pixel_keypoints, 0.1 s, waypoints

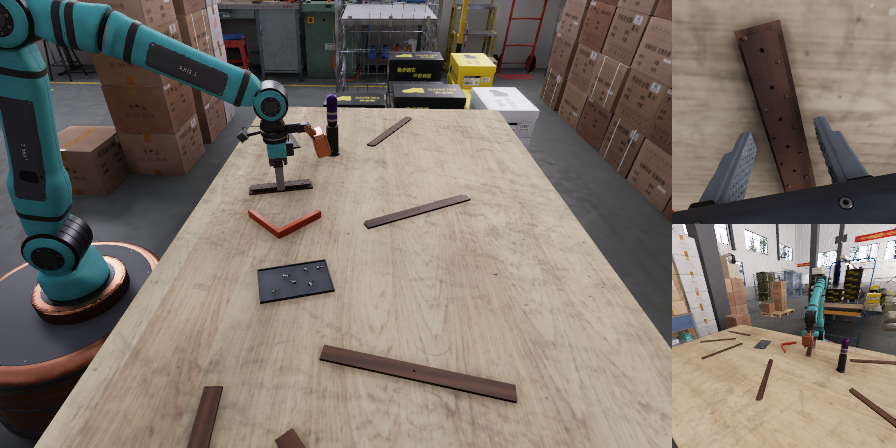R -157 -123 1116, 2 81 59, -18 -57 80, 54. Base. Camera 572, -1 -82 -58

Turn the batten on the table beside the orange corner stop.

R439380507444448507443429507
